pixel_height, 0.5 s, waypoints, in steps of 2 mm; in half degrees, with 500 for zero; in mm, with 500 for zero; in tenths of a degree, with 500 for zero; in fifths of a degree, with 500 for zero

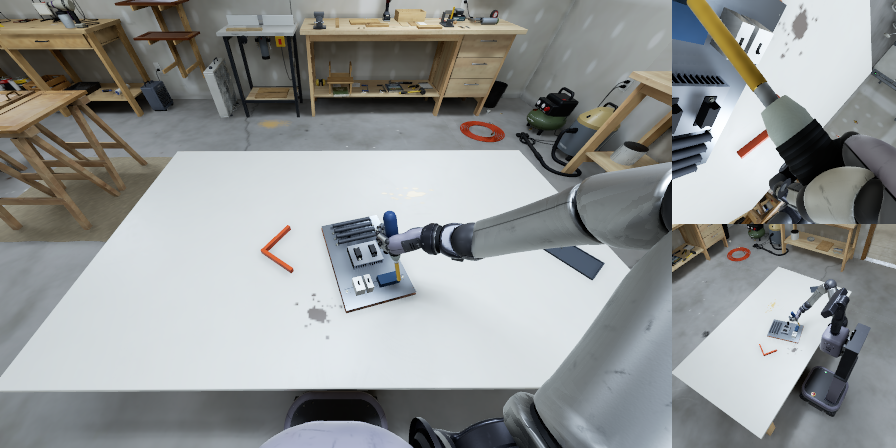R 128 460 367, -28 38 88, -85 33 -41, 0, tips 14 55 98, 17 61 105, 4 32 102, -10 44 100. Base. Head 0 50. Camera 1407, 0 76 65, 100 0 0

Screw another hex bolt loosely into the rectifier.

R378225476500496502500t502513492i500493498m501495497r500501501 B500500500
